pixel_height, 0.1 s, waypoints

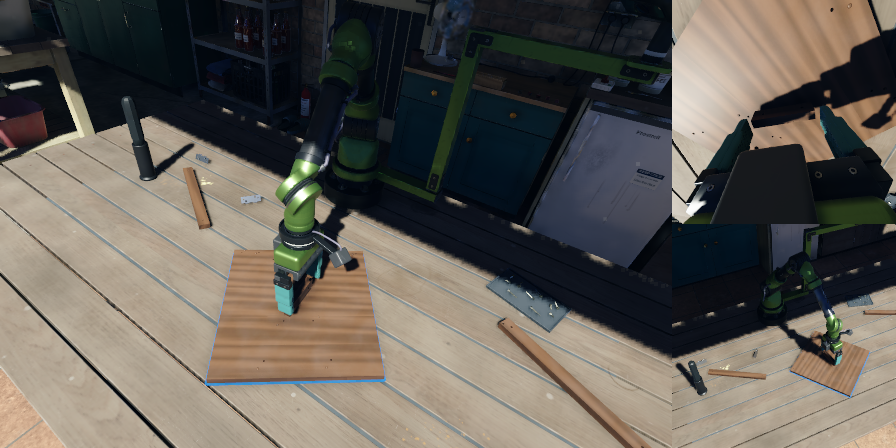R -27 543 478, 3 100 -2, 44 0 90, 94. Camera 593, 5 62 78, 100 -8 0

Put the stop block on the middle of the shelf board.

R298287050493500484500
